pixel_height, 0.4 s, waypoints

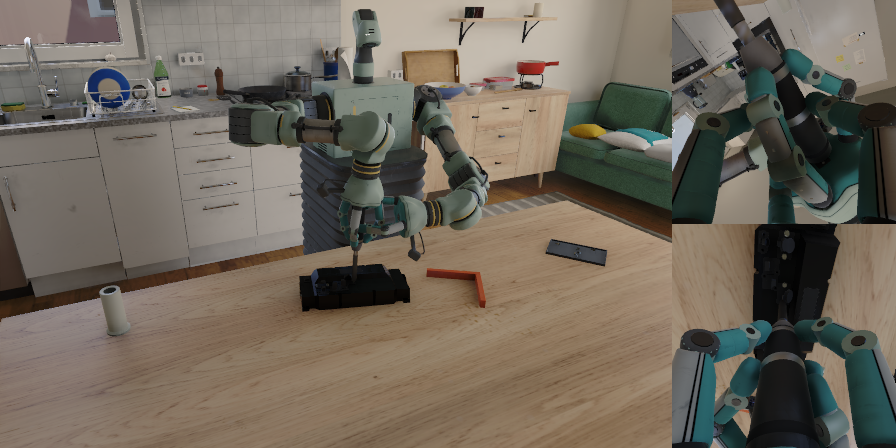R 43 468 968, -11 99 2, 26 1 97, 23, tips 0 -20 145, 17 9 145, -18 9 145. L 50 434 975, -99 6 -16, 16 4 -99, 20, tips 0 29 146, 7 -11 142, -7 -10 142. Base. Camera 625, 0 41 91, 100 1 0

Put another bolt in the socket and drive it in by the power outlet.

R356238153499499500485t499523488i477486484m525482483 L359223188500500500485t500475488i503521495m501521493 B500500500
